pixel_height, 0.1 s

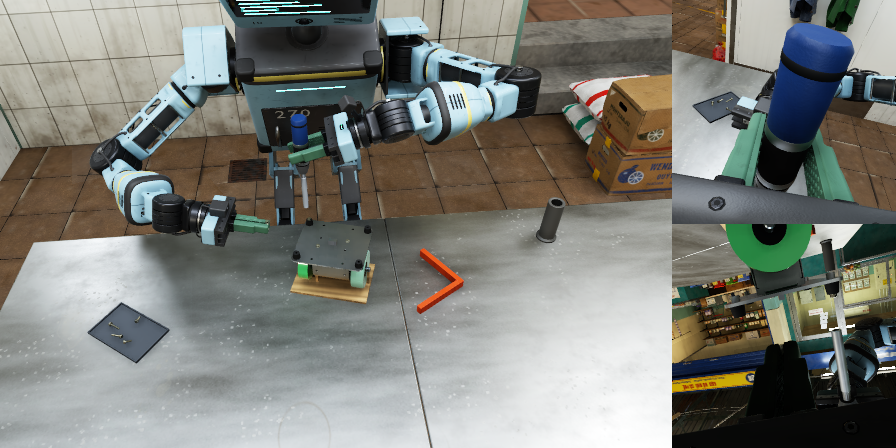R -180 790 861, 99 12 -10, 10 0 99, 3. L -102 632 908, -96 25 -10, -10 0 99, 31. Base. Camera 948, -2 67 74, 100 3 0

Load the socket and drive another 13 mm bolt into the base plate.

R262226157500500500497 L280151330500500500469
